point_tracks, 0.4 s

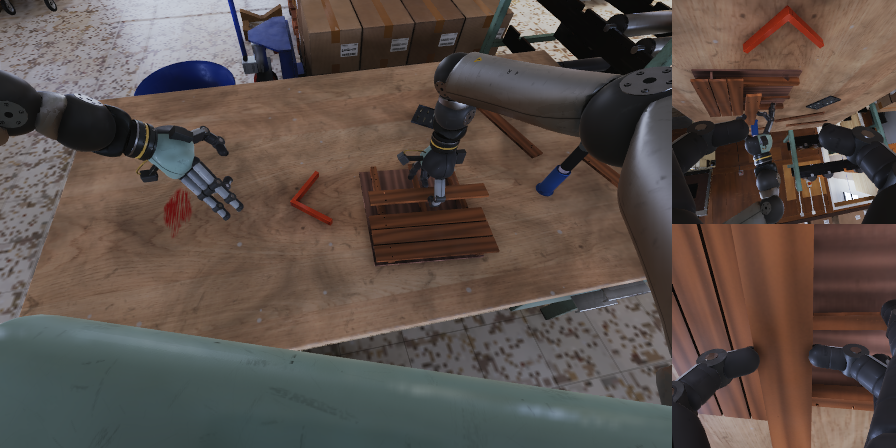R 237 -77 773, 0 65 76, -9 -76 64, 34, tips 0 -27 130, 23 78 145, 0 25 130, -23 78 145. L -217 -116 605, 60 11 79, -26 -91 33, 49, tips 0 34 129, 23 -100 131, 0 -32 131, -23 -103 129. Base. Camera 701, 0 -52 -86
0: (438.8, 155.4, 0.681)
1: (429.6, 200.8, 0.755)
2: (423.5, 186.2, 0.790)
3: (0.000, -0.027, 0.130)
4: (0.023, 0.078, 0.145)
5: (0.000, 0.025, 0.130)
6: (-0.023, 0.078, 0.145)
10: (165.5, 147.5, 0.510)
11: (225.5, 151.8, 0.616)
12: (230.3, 180.6, 0.594)
13: (0.000, 0.034, 0.129)
14: (0.023, -0.100, 0.131)
15: (0.000, -0.032, 0.131)
16: (-0.023, -0.103, 0.129)
base: (0.000, 0.000, 0.000)

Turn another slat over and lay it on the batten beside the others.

0: (435.8, 161.7, 0.698)
1: (426.3, 203.3, 0.778)
2: (422.1, 192.7, 0.803)
3: (0.000, -0.010, 0.120)
5: (0.000, 0.002, 0.119)
10: (162.7, 145.8, 0.508)
11: (220.9, 150.6, 0.617)
12: (226.3, 179.7, 0.596)
14: (0.023, -0.104, 0.128)
15: (0.000, -0.033, 0.131)
